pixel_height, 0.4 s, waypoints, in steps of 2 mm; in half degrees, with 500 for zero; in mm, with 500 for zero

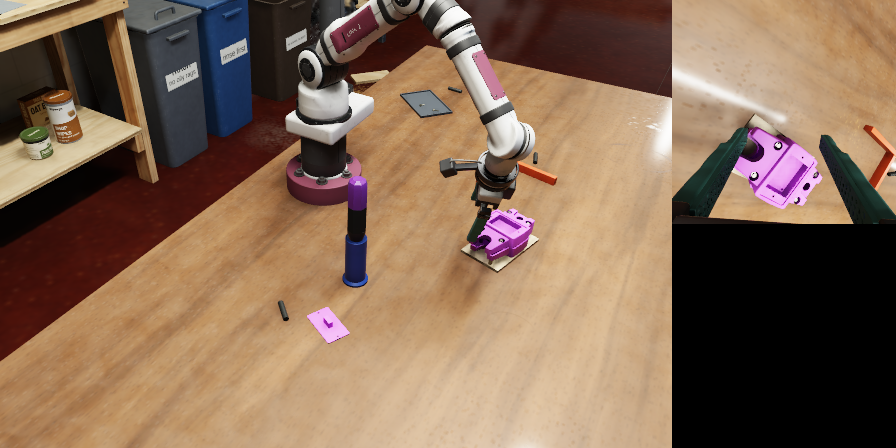R 266 687 925, -3 91 41, 19 -40 90, 80. Camera 1528, 0 61 79, 100 0 0

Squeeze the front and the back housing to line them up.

R479220418477449487500
